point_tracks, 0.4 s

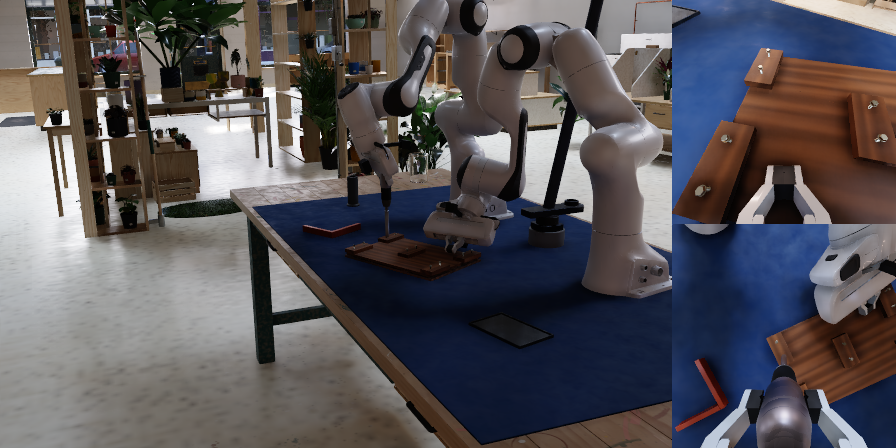R 143 -128 2029, 39 85 36, 32 24 -92, 34. L 315 66 1937, -44 75 -49, -82 -12 55, 0. Camera 610, -3 -96 -26
0: (369.1, 141.0, 1.986)
1: (381.2, 176.6, 2.054)
2: (388.4, 180.0, 2.004)
10: (465.4, 214.6, 1.996)
11: (446.7, 246.7, 1.943)
12: (453.4, 247.8, 1.932)

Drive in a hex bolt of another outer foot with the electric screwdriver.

0: (369.1, 142.4, 1.987)
1: (383.4, 179.0, 2.039)
2: (386.0, 180.3, 2.020)
10: (465.7, 216.0, 1.996)
11: (447.0, 248.2, 1.943)
12: (453.8, 249.3, 1.931)
